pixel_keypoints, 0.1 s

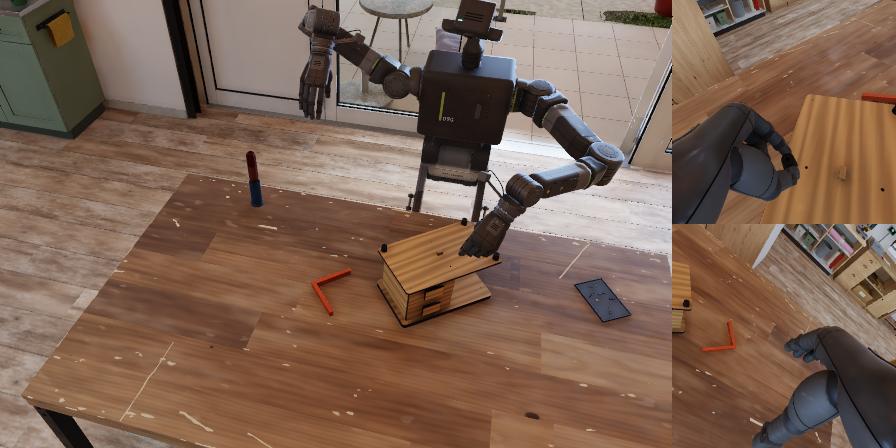R -40 -341 1558, 1 73 68, -27 66 -70, 96, tips 15 -12 123, 21 106 124, 4 106 125, -13 107 122, -28 104 102. L 347 68 1476, -35 51 78, 49 -61 62, 4, tips 16 -33 124, 16 -61 126, 6 -44 67, -10 -42 59, -21 -41 53. Base. Camera 2065, -1 -73 -69

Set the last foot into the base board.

R484263500t500500500 L636518495612550492611556495t501495499i501505499m500500500r500501500l500500500 B500500500
